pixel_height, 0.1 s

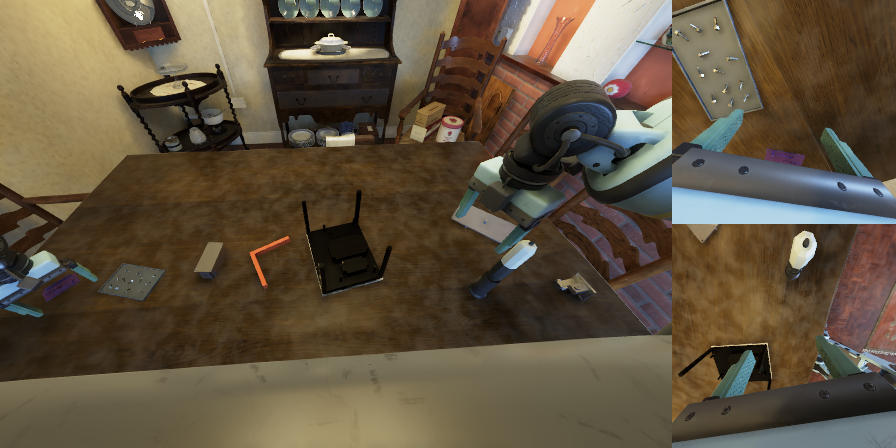R 278 334 271, 0 100 0, 44 0 -90, 85. L -713 566 240, -1 100 0, -61 0 -79, 109. Base. Camera 626, 0 76 64, 100 0 0

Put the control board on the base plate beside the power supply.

R479227292500500500500 L065293058500500500500 B512520500
